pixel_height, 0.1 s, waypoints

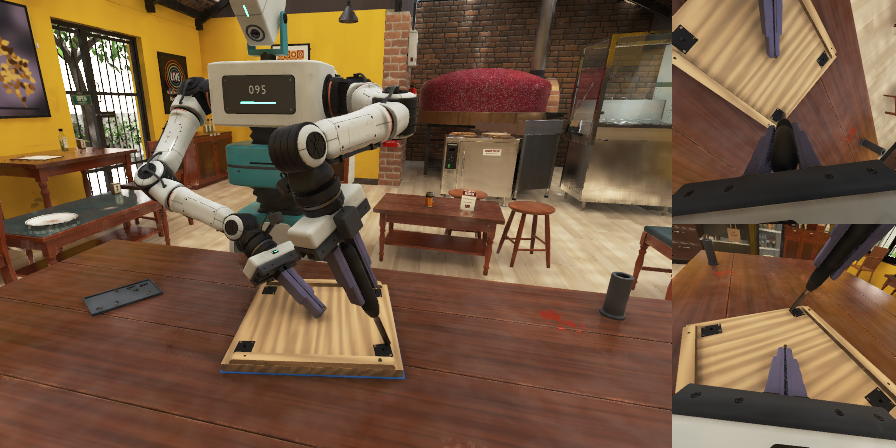R -35 408 671, 70 54 -47, -56 -1 -83, 2. L 46 292 545, 37 91 19, 58 -39 71, 30. Base. Camera 440, 0 31 95, 100 -1 0

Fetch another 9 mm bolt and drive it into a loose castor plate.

R316316014503501504499 L362289147499500501470 B500500500
